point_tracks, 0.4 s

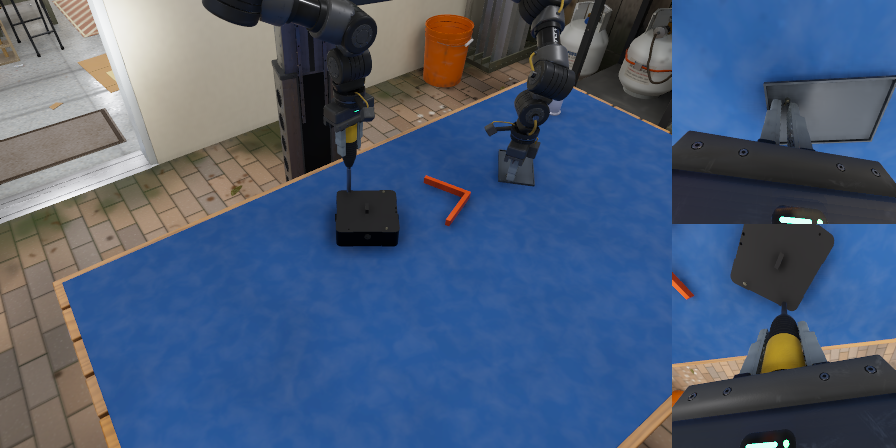R 31 -183 1159, 2 72 70, -77 45 -44, 36. L 485 -136 1355, 1 72 70, 50 -61 62, 10. Base. Camera 873, -2 -72 -70
0: (348.2, 100.2, 1.075)
1: (357.2, 141.0, 1.171)
2: (339.0, 150.1, 1.146)
10: (521.7, 137.1, 1.272)
11: (512.3, 170.7, 1.365)
12: (509.3, 176.6, 1.346)
base: (0.000, 0.000, 0.000)

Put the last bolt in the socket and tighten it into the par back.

0: (348.2, 101.5, 1.077)
1: (351.4, 145.1, 1.165)
2: (344.9, 148.4, 1.156)
10: (521.6, 137.5, 1.273)
11: (511.8, 172.0, 1.362)
12: (509.8, 176.0, 1.350)
